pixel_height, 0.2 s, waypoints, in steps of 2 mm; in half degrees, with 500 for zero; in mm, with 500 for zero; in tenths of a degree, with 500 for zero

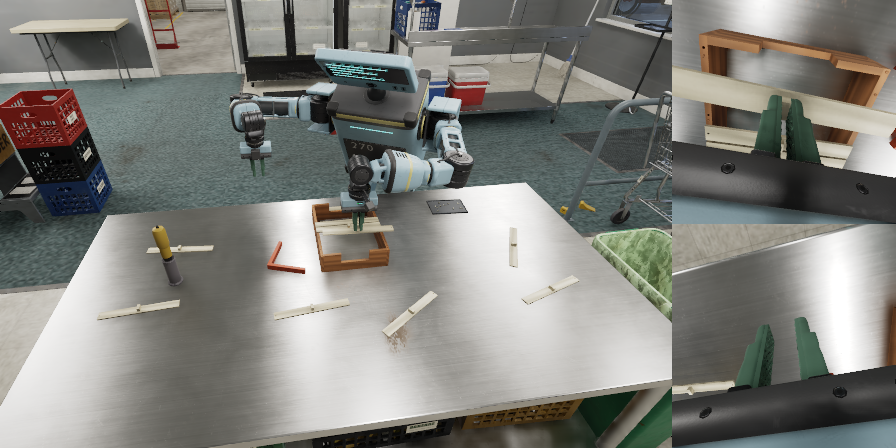R -299 740 1328, -1 100 0, 99 1 14, 22. L 71 766 1016, 1 100 0, -100 1 -9, 7. Base. Camera 1681, 0 60 80, 100 0 0

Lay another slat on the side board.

R258172471500500500500 L353233440500494501494 B500500500
